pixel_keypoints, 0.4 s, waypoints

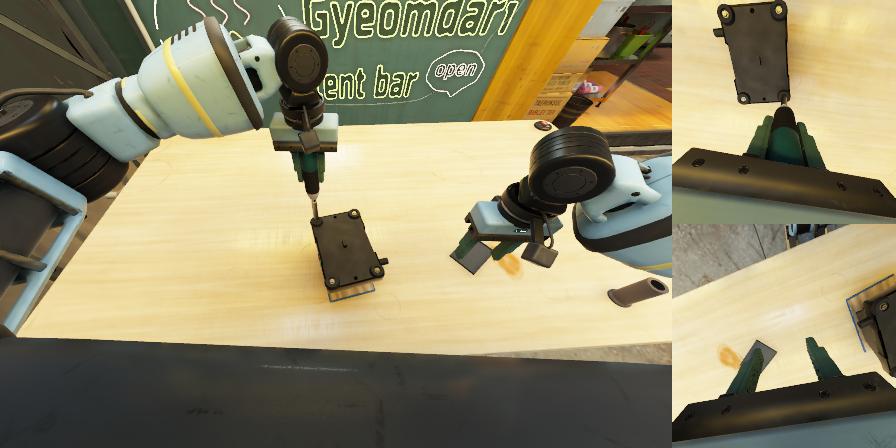R 278 56 436, 0 61 80, -100 -4 3, 60. L -52 -102 467, 0 59 81, -100 -3 2, 31. Base. Camera 578, 0 -60 -80

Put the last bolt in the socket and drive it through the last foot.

R681482500 L468344503469427502479427503 B500500500
